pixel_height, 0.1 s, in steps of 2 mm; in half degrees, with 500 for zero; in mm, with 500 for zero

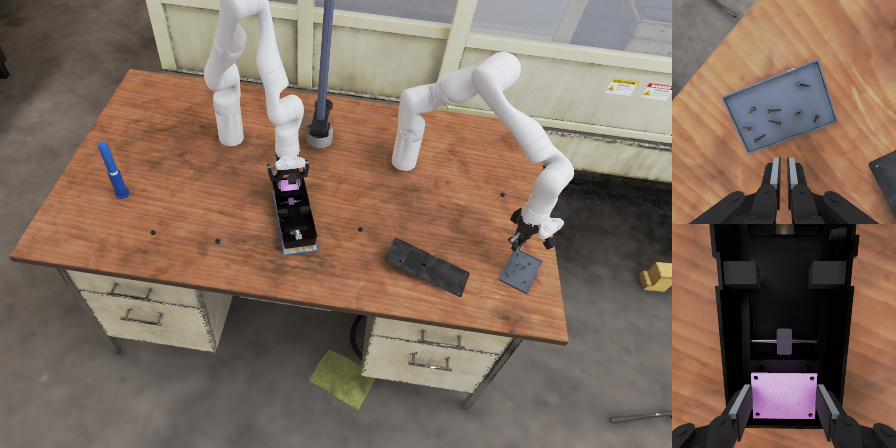R -87 1310 1199, 1 100 0, -98 2 -21, 60. L 640 1296 957, 0 100 0, -80 0 -60, 7. Camera 2151, 4 79 62, 100 -5 0

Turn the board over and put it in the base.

R288182418500500500497 L517244427500500500502
